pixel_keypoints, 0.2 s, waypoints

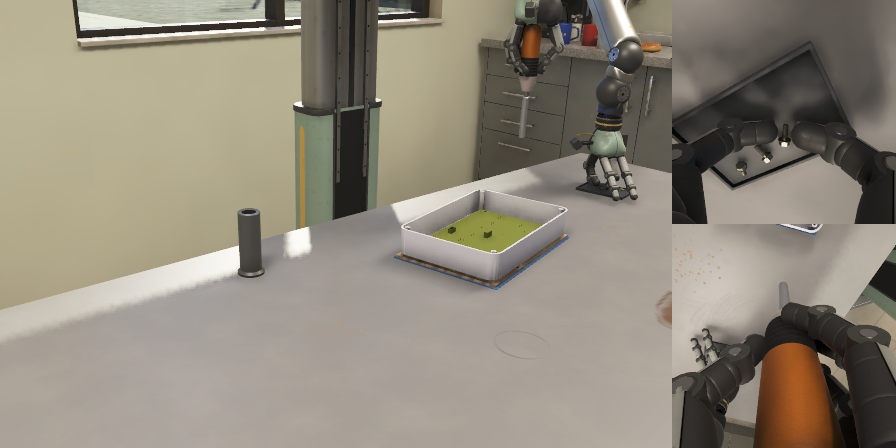R 400 -325 1420, -3 92 38, -93 -16 33, 30, tips 0 -21 144, 23 8 147, 0 27 146, -23 7 147. L 641 -88 1684, -1 94 35, -22 -35 91, 8, tips 0 14 129, 23 -102 129, 0 -12 131, -23 -103 129. Base. Camera 514, 1 -94 -35

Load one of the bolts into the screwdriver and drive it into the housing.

R701171500701263502684261498t500527487i500488495m500481493r500490496 L767373500758443498762446502t500495500i500500500m500505500r500501500 B500500500
